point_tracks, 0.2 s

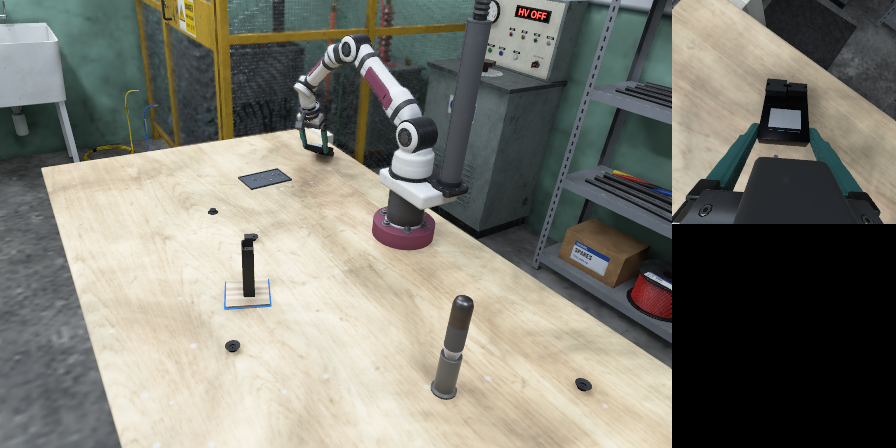R -72 -270 1784, 9 65 75, 89 28 -36, 71. Camera 728, 6 -86 -50
0: (309.8, 117.9, 1.694)
1: (303.0, 142.8, 1.800)
2: (325.9, 148.6, 1.768)

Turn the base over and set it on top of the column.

0: (311.8, 112.6, 1.697)
1: (305.1, 137.6, 1.804)
2: (327.7, 143.3, 1.772)
